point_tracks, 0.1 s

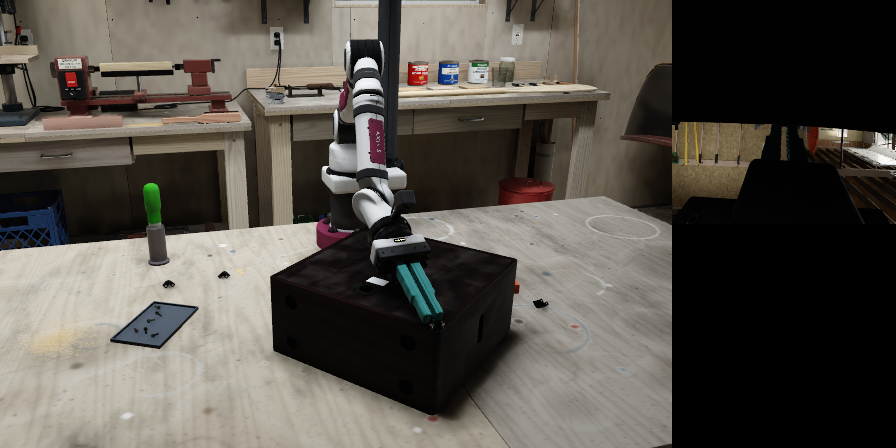R 130 121 835, 28 64 -72, 96 -12 26, 6. Camera 553, 0 -94 -34
0: (398.5, 252.3, 0.921)
1: (420.4, 312.2, 0.831)
2: (437.6, 309.2, 0.838)

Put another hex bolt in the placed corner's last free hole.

0: (398.5, 253.5, 0.922)
1: (422.3, 313.1, 0.833)
2: (435.6, 310.8, 0.838)
